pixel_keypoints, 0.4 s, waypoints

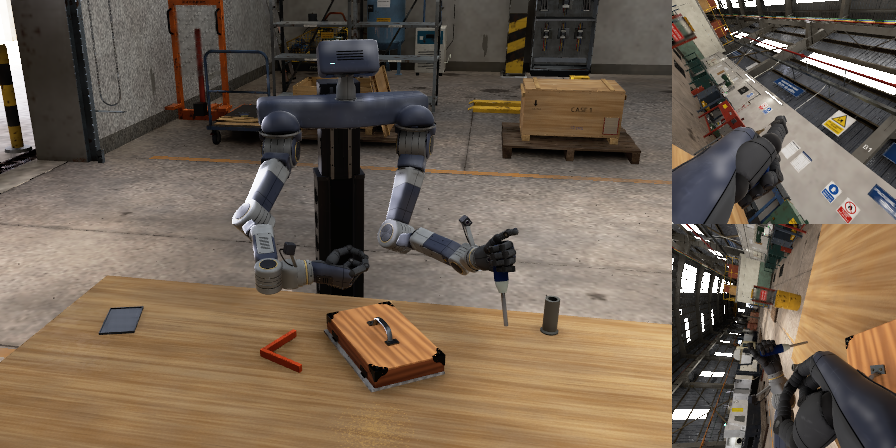R 66 67 1676, 68 -53 50, 73 56 -40, 0, tips 17 40 106, 20 51 107, 7 45 63, -10 43 56, -22 42 51. L 372 69 1623, -37 4 -93, -91 18 37, 0, tips 55 -100 78, 23 -32 66, 5 -33 71, -11 -31 70, -29 -45 76. Base. Camera 946, -1 -93 -35

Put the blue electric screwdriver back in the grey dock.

R492582500t500504498i500497499m500500500r500500500l500499500 L675524527689529521697526527t500500500i500497496m500496493r499497494l500500498 B500500500
